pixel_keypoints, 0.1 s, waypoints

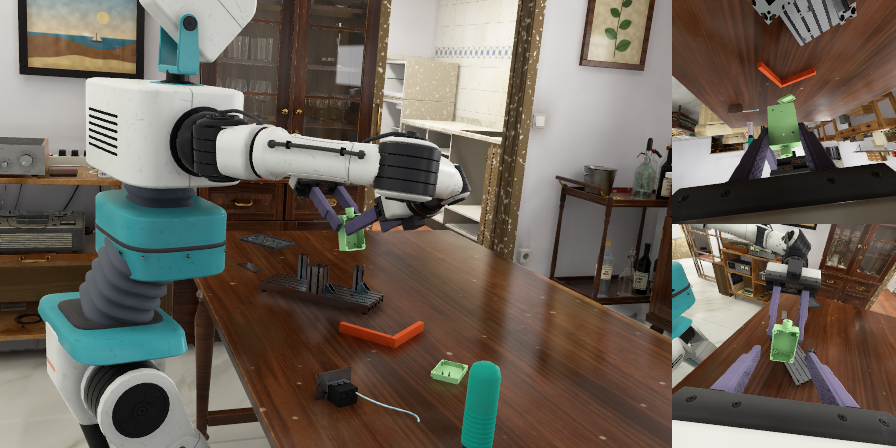R 67 6 1456, -53 30 80, 82 -6 57, 81. L 26 -2 1511, 45 68 -58, 82 -6 56, 50. Base. Camera 1292, 7 -97 -21

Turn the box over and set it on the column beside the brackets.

R562478508511507511542503503 L487444500522497498500499502 B500500500
